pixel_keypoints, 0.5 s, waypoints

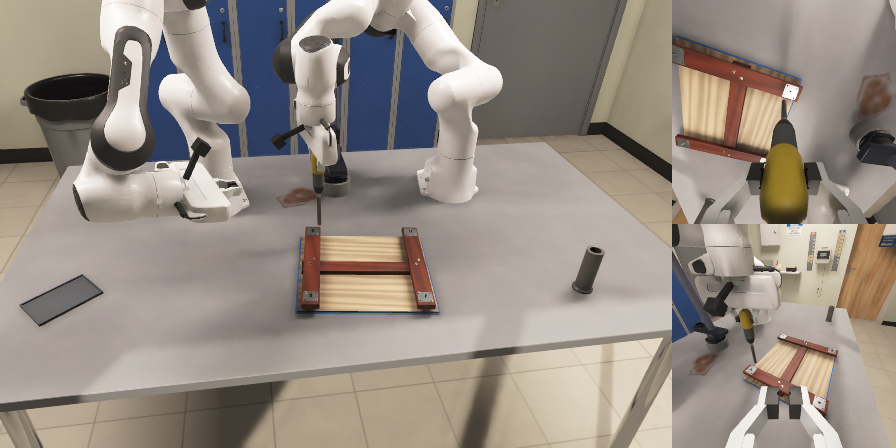R -211 -73 1060, 87 -12 48, 48 49 -73, 8. L -46 -152 1263, 0 83 56, -33 -53 78, 34. Camera 1576, 2 -84 -55

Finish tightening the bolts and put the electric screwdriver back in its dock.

R336454500393440502398451498 L478340504478407493481412514
